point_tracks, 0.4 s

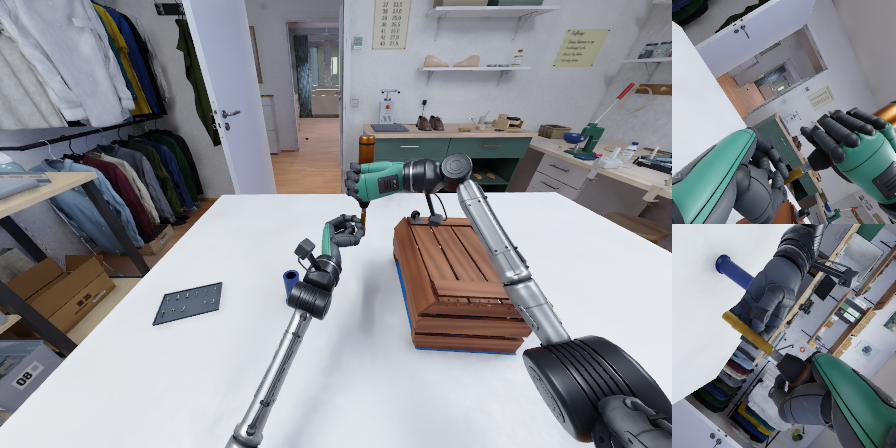R 33 -101 532, -50 -34 79, -84 42 -35, 0, tips 35 63 103, 20 37 68, 6 35 68, -9 32 64, -22 30 62. L 64 -9 529, 85 -44 30, 50 48 -72, 0, tips 12 -46 103, 20 -47 105, 7 -43 70, -10 -41 63, -21 -40 57. Base. Head 0 23. Camera 1264, -1 -83 -55
0: (383.1, 192.1, 0.437)
1: (352.4, 178.9, 0.535)
2: (345.5, 181.9, 0.528)
3: (0.035, 0.063, 0.103)
4: (0.020, 0.037, 0.068)
5: (0.006, 0.035, 0.068)
6: (-0.009, 0.032, 0.064)
7: (-0.022, 0.030, 0.062)
10: (317.7, 242.7, 0.493)
11: (364.5, 221.3, 0.522)
12: (359.5, 217.3, 0.536)
13: (0.012, -0.046, 0.103)
14: (0.020, -0.047, 0.105)
15: (0.007, -0.043, 0.070)
16: (-0.010, -0.041, 0.063)
17: (-0.021, -0.040, 0.057)
base: (0.000, 0.000, 0.000)
head: (0.001, 0.400)

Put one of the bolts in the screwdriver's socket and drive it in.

0: (379.0, 191.7, 0.436)
1: (349.1, 178.7, 0.535)
2: (342.2, 181.6, 0.528)
3: (0.034, 0.065, 0.102)
4: (0.020, 0.046, 0.055)
5: (0.004, 0.046, 0.059)
6: (-0.011, 0.042, 0.051)
7: (-0.022, 0.041, 0.047)
10: (315.3, 243.8, 0.495)
11: (362.1, 222.4, 0.524)
12: (357.1, 218.5, 0.539)
13: (0.017, -0.043, 0.106)
14: (0.019, -0.051, 0.107)
15: (0.007, -0.043, 0.073)
16: (-0.010, -0.040, 0.065)
17: (-0.021, -0.039, 0.059)
base: (0.000, 0.084, 0.001)
